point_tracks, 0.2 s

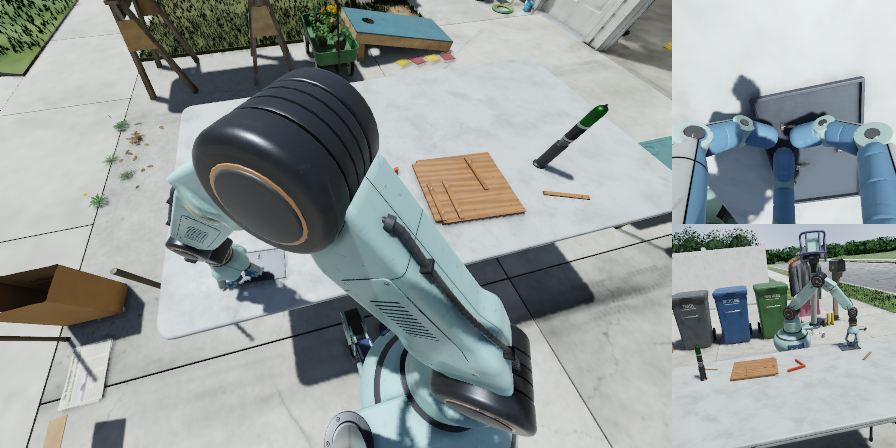R -261 142 639, 0 48 88, 55 -73 40, 13, tips 0 -15 132, 12 7 133, -12 7 133. Base. Head -14 62. Camera 650, 0 -47 -88
0: (225.5, 258.7, 0.533)
1: (239.2, 277.6, 0.632)
2: (247.5, 268.1, 0.645)
3: (0.000, -0.015, 0.132)
4: (0.012, 0.007, 0.133)
5: (-0.012, 0.007, 0.133)
base: (0.000, 0.000, 0.000)
head: (-0.245, 1.081)

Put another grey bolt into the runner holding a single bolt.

0: (226.0, 260.3, 0.544)
1: (239.5, 278.8, 0.642)
2: (247.4, 269.2, 0.656)
head: (-0.247, 1.079)
